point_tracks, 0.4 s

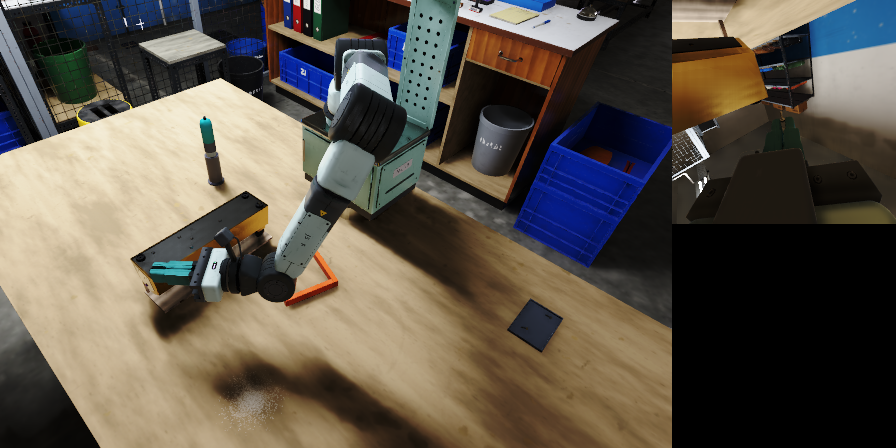R -332 91 806, -100 -4 0, -3 68 -73, 6. Camera 790, 4 -73 -68
0: (222.4, 273.7, 0.806)
1: (160.9, 266.2, 0.816)
2: (156.4, 276.8, 0.797)

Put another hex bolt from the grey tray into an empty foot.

0: (218.2, 266.8, 0.821)
1: (157.3, 260.7, 0.828)
2: (153.8, 268.6, 0.814)
